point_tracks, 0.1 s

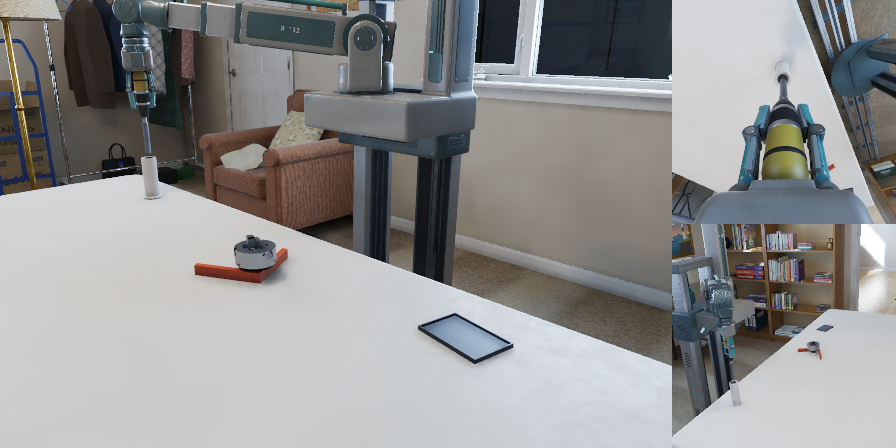R -509 -321 1448, 2 95 31, 96 -10 25, 34. Base. Camera 405, 0 -95 -31
0: (136.1, 53.7, 1.412)
1: (131.0, 101.8, 1.441)
2: (152.7, 100.9, 1.455)
base: (0.000, 0.000, 0.000)

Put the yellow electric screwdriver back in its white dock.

0: (137.0, 64.1, 1.420)
1: (134.8, 111.5, 1.452)
2: (150.6, 110.8, 1.462)
